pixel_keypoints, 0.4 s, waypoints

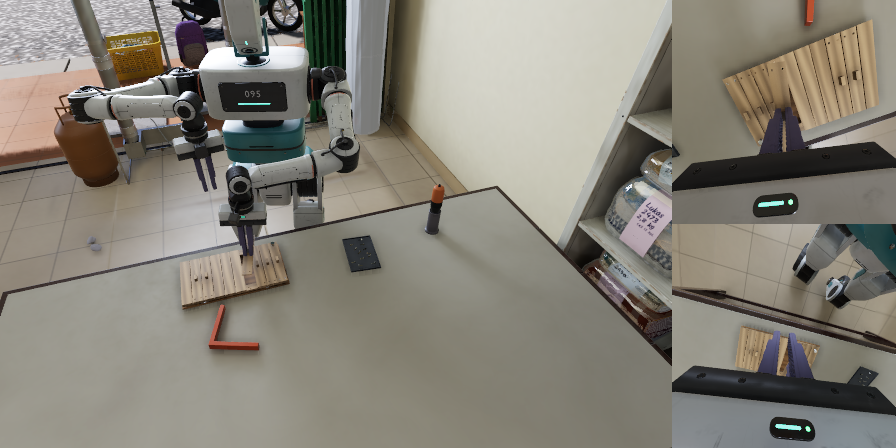R -384 -117 1304, 2 75 66, 91 -28 30, 15. L -267 81 1306, -3 77 64, -100 3 -9, 7. Base. Camera 1761, -2 -75 -66

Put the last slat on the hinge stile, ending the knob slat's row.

R365390500368443500379439500 L403506503406550504412549505 B500500500
